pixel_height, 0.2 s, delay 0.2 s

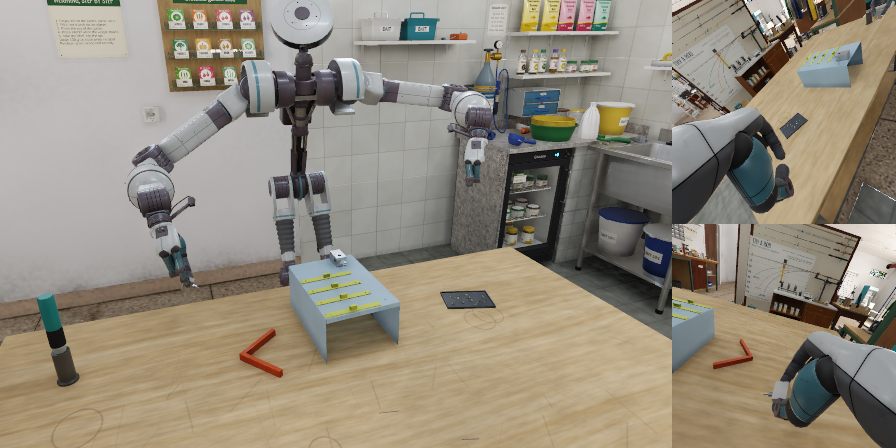R -423 602 1121, 33 94 -11, 16 -17 -97, 14, tips 22 33 153, 23 79 155, 9 56 78. L 476 477 1571, 0 100 0, 18 0 98, 1, tips 24 -43 133, 27 -74 135, 9 -54 92. Base. Camera 752, 0 37 93, 100 1 0

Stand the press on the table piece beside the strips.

R211267171500465518486t503520495i503480494m500500500 L468185274500500500501t500500500i499500500m500500500 B500500500
